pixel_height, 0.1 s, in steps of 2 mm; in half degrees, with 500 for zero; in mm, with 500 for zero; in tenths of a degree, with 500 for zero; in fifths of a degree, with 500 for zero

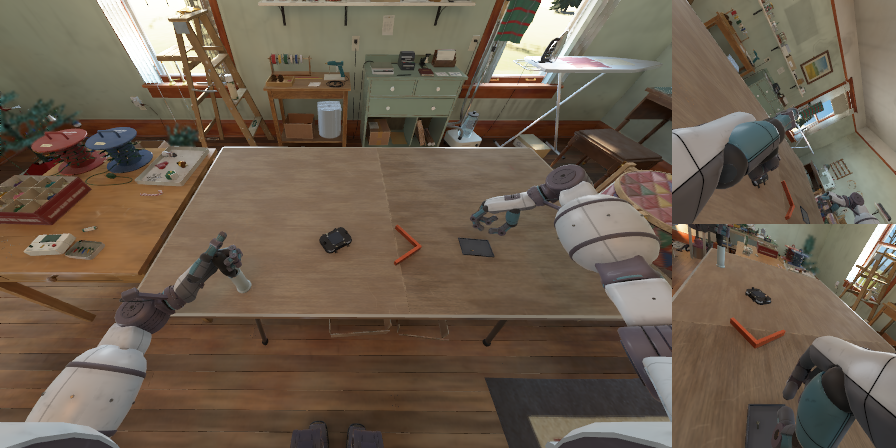R 532 629 493, -7 98 -18, -86 3 51, 3, tips 24 41 133, 27 75 135, 9 55 93. L -257 541 302, 100 -8 0, -1 -8 -100, 0, tips 84 -118 99, 31 -69 107, 7 -67 104. Base. Head 0 50. Camera 1490, 0 77 64, 100 0 0

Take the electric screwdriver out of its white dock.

R484230430t500500501i500500500m500500500 L240266474499499501500t499500500i501502496m500501497 B500500500 E500501
